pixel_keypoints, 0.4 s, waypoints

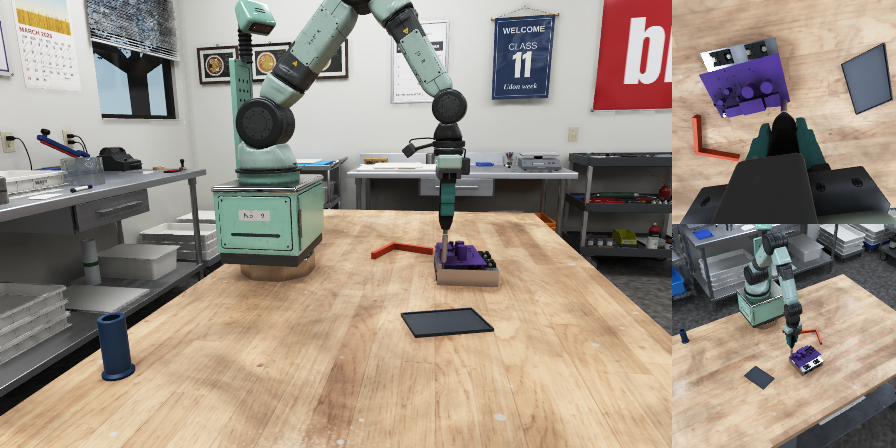R 251 -35 1005, 2 98 22, -16 22 -96, 33. Camera 372, -2 -98 -22

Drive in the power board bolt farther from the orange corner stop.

R610398501608477485609479517
